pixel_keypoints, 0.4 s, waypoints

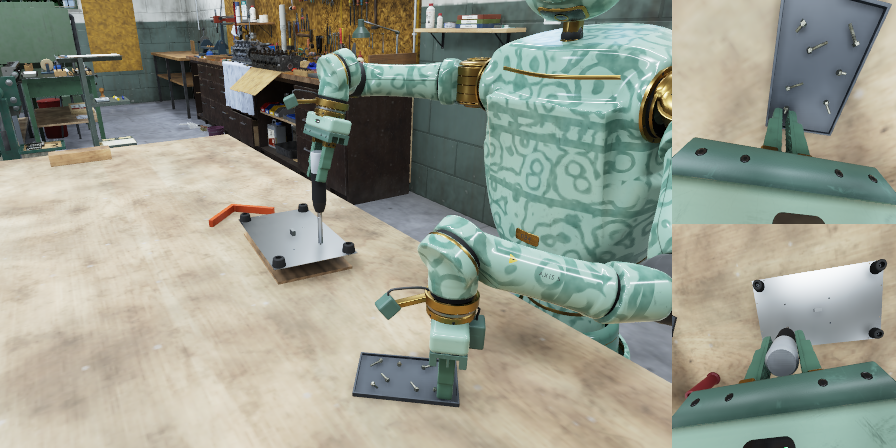R -39 -104 1041, -21 95 24, -48 -32 82, 31. L 153 228 703, 2 93 37, 22 -37 90, 7. Base. Camera 1251, -2 -93 -37

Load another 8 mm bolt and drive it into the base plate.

R492341500482428513478425489 L613631500607733497607748503 B500500500
